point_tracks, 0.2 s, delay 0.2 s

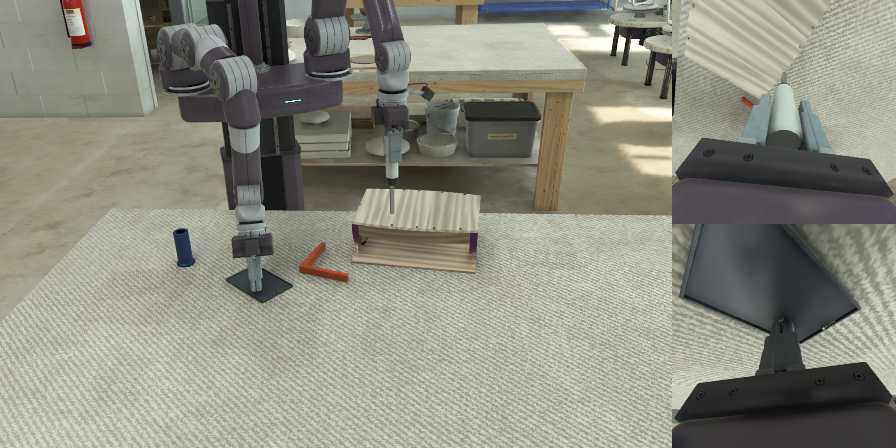R -192 148 1504, 7 99 8, 100 -8 6, 2. L 131 -163 1454, 4 88 47, 19 45 -87, 34. Base. Camera 841, -4 -88 -46
0: (251.1, 235.1, 1.494)
1: (250.7, 285.0, 1.504)
2: (259.8, 284.2, 1.505)
10: (391.6, 102.7, 1.398)
11: (394.5, 157.1, 1.431)
12: (388.4, 148.8, 1.478)
base: (0.000, 0.000, 0.000)

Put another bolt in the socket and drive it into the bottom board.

0: (250.5, 233.2, 1.492)
1: (250.2, 283.2, 1.501)
2: (259.8, 282.3, 1.503)
10: (391.5, 102.4, 1.398)
11: (393.9, 156.0, 1.435)
12: (388.9, 149.3, 1.473)
